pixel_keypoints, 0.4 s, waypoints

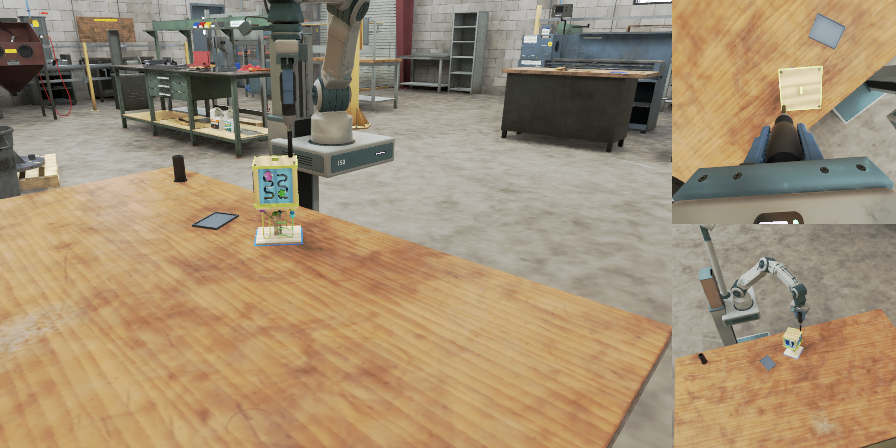R -107 -283 1100, 0 94 35, -11 -35 93, 37. Base. Camera 1231, 0 -94 -35

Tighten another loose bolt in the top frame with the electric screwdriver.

R452226501453313505452309497 B500500500
